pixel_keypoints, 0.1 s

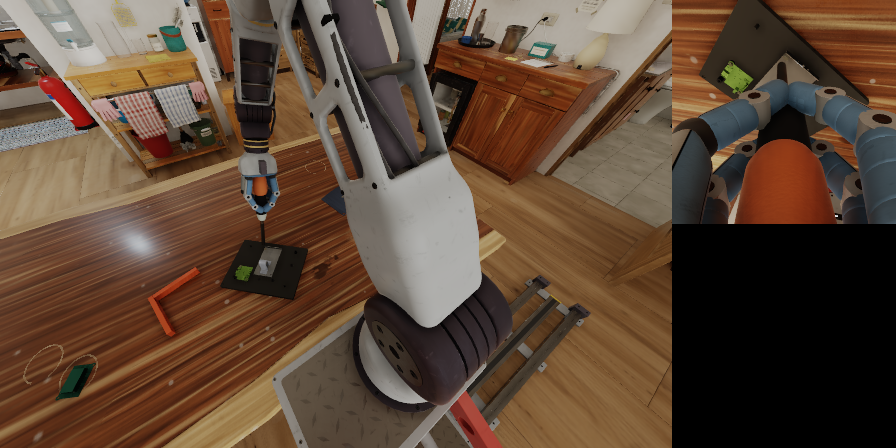R -211 -53 635, -8 88 47, 84 -19 51, 0, tips 20 -3 145, 18 8 146, -18 6 145, -18 -6 146. Base. Head -34 50. Camera 1374, 0 -64 -77

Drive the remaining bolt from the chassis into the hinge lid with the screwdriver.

R421407500421471500428470500t498511494i500484492m500484492r500516492 B500500500
